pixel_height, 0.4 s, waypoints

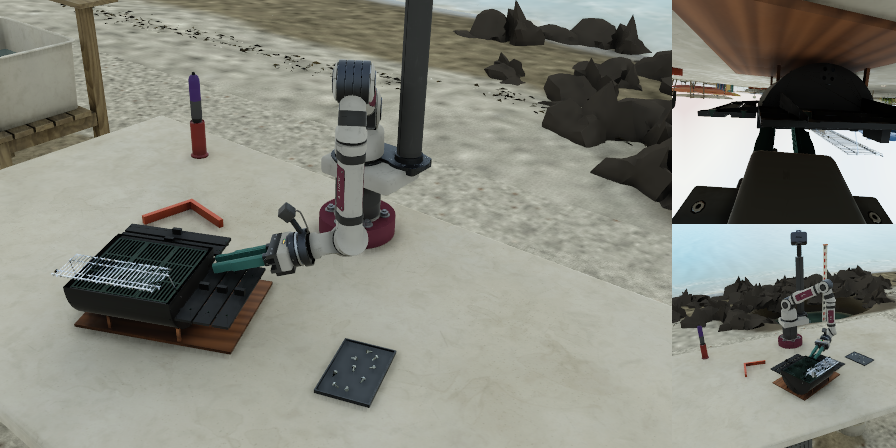R -202 747 1189, -96 26 7, -7 -2 -100, 19. Camera 839, 1 49 87, 100 -1 0

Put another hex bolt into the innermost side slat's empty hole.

R222254113497503499500
